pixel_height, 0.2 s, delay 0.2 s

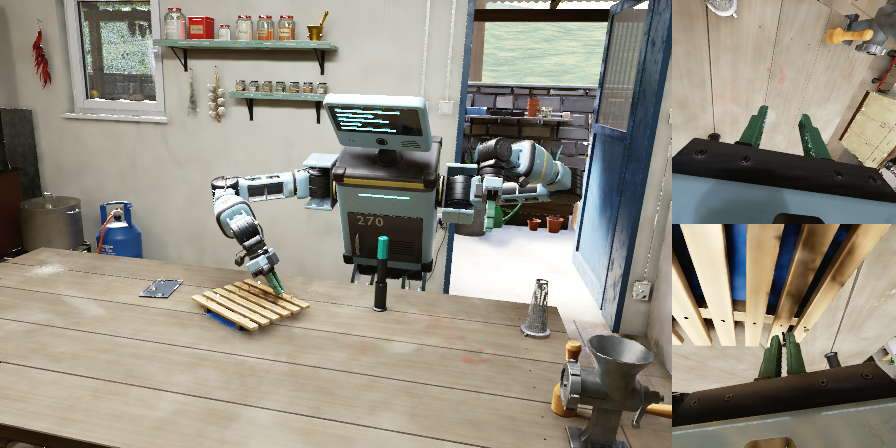R -157 616 1484, 50 86 -13, 26 -1 97, 8. L 422 363 1358, -10 91 -41, -22 -42 -88, 44. Base. Camera 691, 1 26 97, 100 -3 0

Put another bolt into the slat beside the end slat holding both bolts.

R278293064499499500492 B500500500
